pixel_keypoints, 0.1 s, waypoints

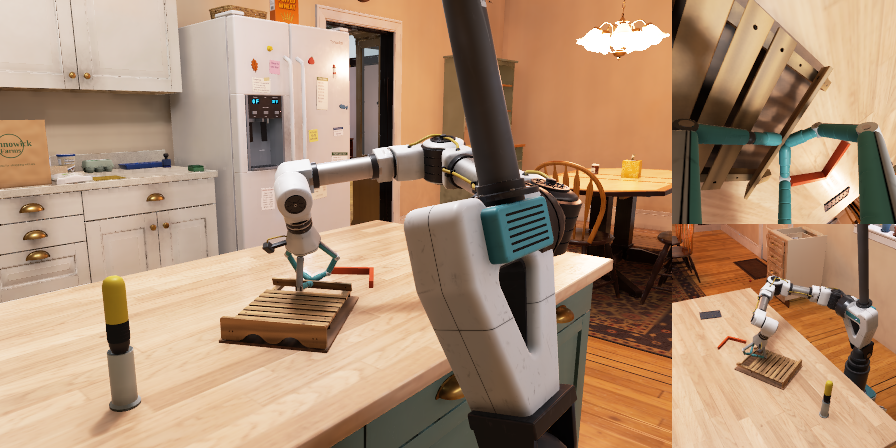R -58 163 1308, 12 77 62, 21 -63 75, 3, tips 0 -9 166, 6 5 165, -6 5 165. Base. Camera 446, -1 -98 -20

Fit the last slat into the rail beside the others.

R469544500475601501476594497t500500500i500499500m500500500 B500500500
